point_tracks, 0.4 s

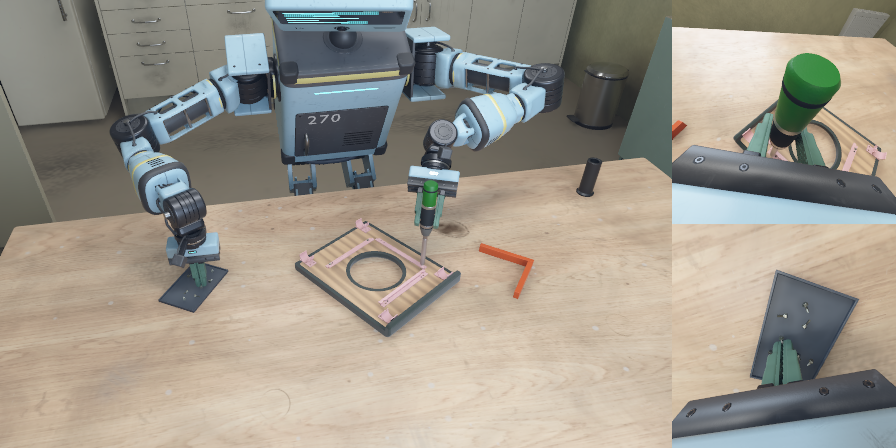R -318 132 1260, 1 80 60, -99 10 -11, 2. L 203 -6 1194, -20 93 -30, -97 -14 21, 31. Base. Camera 876, -1 -80 -60
0: (191.0, 239.5, 1.187)
1: (204.6, 278.8, 1.261)
2: (195.2, 279.8, 1.258)
10: (433.6, 171.5, 1.230)
11: (414.5, 218.6, 1.200)
12: (437.4, 221.8, 1.189)
base: (0.000, 0.000, 0.000)

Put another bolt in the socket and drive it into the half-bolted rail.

0: (191.1, 239.5, 1.187)
1: (204.3, 278.8, 1.261)
2: (195.6, 279.8, 1.258)
10: (432.5, 172.0, 1.229)
11: (420.2, 220.2, 1.196)
12: (429.2, 221.4, 1.192)
